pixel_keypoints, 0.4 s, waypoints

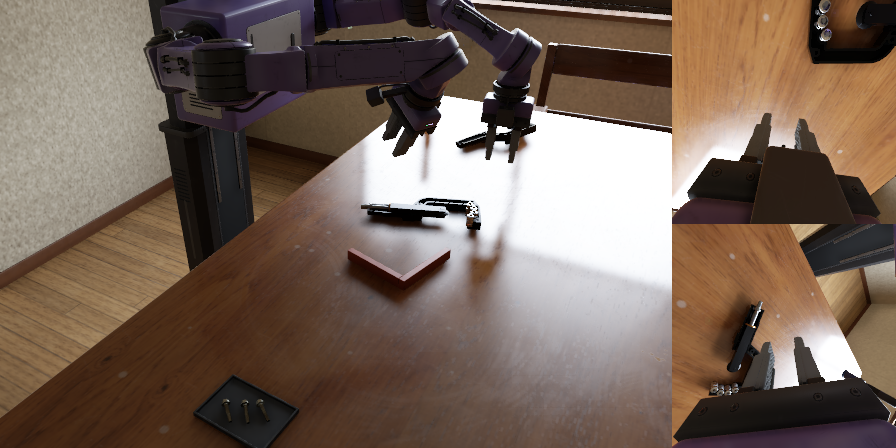R 114 -156 1080, -24 50 83, -44 -82 37, 30. L 346 -147 1190, 1 85 52, -94 -18 30, 36. Camera 600, -1 -85 -53

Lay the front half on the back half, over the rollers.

R581312500 L675276532657357530682361523
